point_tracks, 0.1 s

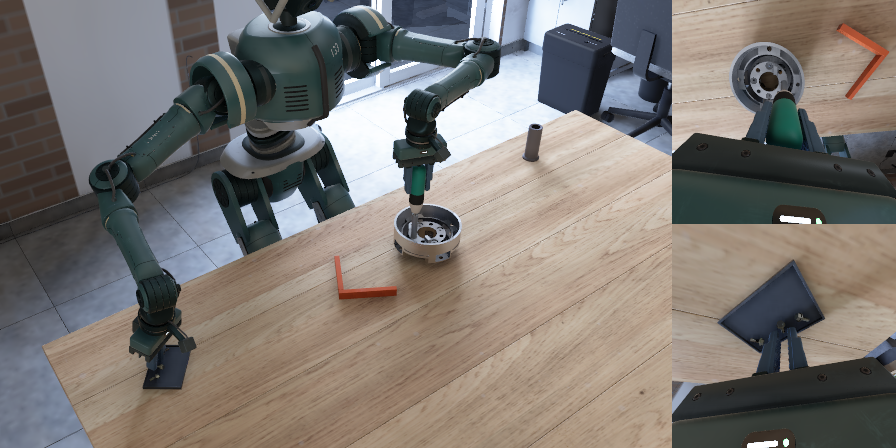R -369 278 1459, -19 72 67, -40 57 -72, 12. L 187 -87 1643, 1 78 62, -97 17 -20, 34. Base. Camera 1130, -2 -79 -61
0: (155.4, 322.6, 1.379)
1: (158.5, 353.8, 1.471)
2: (149.5, 364.7, 1.448)
10: (419.4, 140.4, 1.569)
11: (405.0, 187.0, 1.638)
12: (427.4, 183.2, 1.649)
base: (0.000, 0.000, 0.000)

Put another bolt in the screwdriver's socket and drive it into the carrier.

0: (156.0, 324.8, 1.383)
1: (159.0, 355.8, 1.475)
2: (150.0, 366.7, 1.452)
10: (419.6, 143.1, 1.574)
11: (409.2, 188.8, 1.644)
12: (423.6, 186.4, 1.651)
